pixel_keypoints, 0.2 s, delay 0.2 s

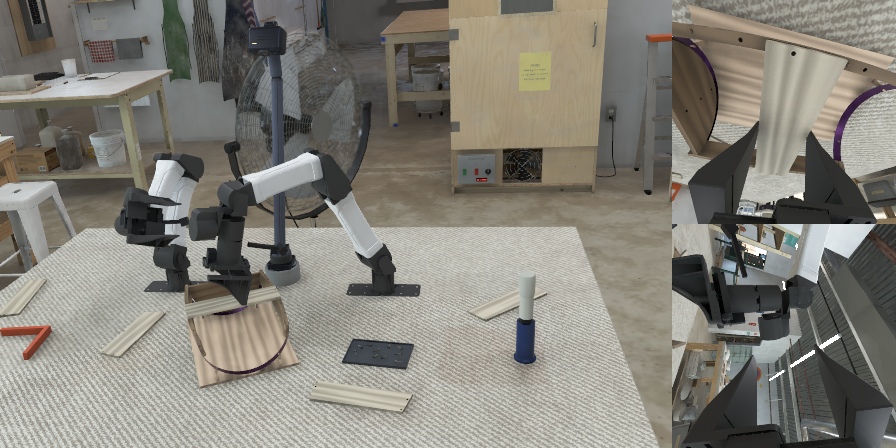R -388 -10 1605, 67 -10 -74, 3 -99 15, 75. L -225 170 1581, -16 94 30, 30 33 -89, 61. Camera 852, -8 -92 -37

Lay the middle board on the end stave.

R318499500339521500342464500 L412536500410618496403593504
